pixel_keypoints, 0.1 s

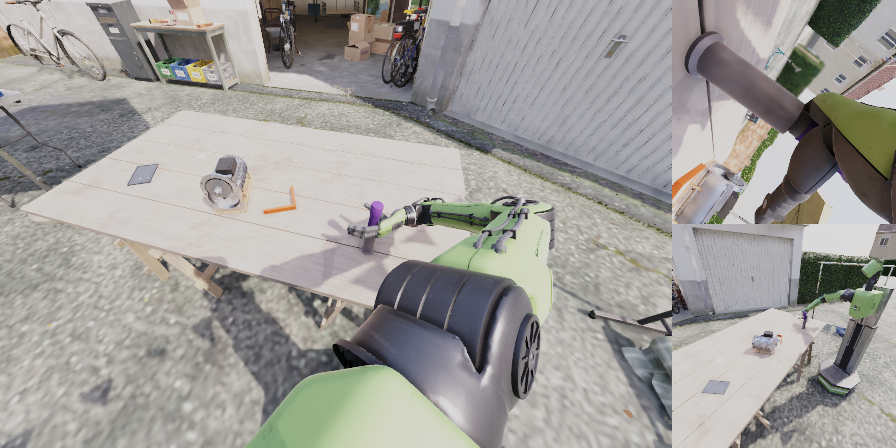R 77 -18 727, -87 -34 35, -48 73 -48, 96, tips 15 -13 123, 21 106 124, 4 107 125, -12 107 122. Base. Head -48 50. Camera 674, 0 -64 -77

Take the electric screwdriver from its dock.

R557510501529471502513509503i500500500m500500500 B500500500 E500500
